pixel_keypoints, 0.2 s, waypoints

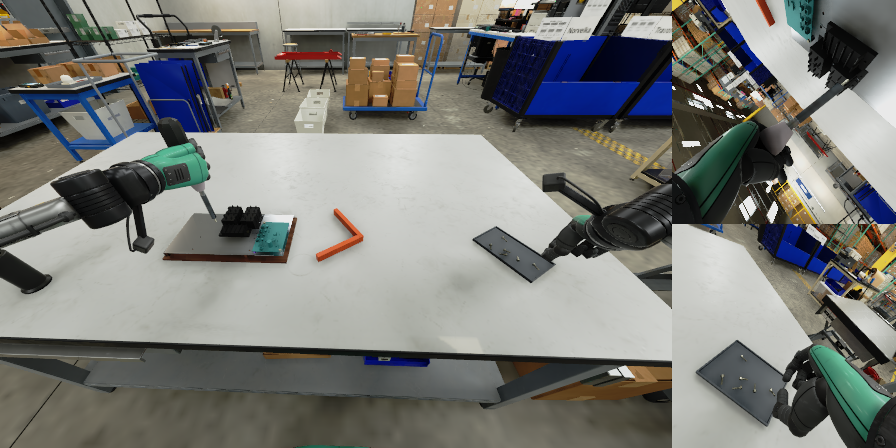R 450 60 475, -6 64 77, 80 -43 42, 3, tips 18 34 106, 19 60 108, 7 43 74, -10 40 66, -21 39 59. L -328 -139 496, -49 -50 72, -87 20 -45, 0, tips 16 -62 116, 22 -47 118, 4 -32 116, -10 -37 74, -23 -36 71. Base. Head 2 29. Camera 434, -1 -73 -69

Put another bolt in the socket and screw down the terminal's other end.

R748498571705560542711553538t500499500i500500500m500500499r500501500l500500500 L352433495345406494359404500t509490494i497511494m500501500r500497492l502497488 B500499500 E503500
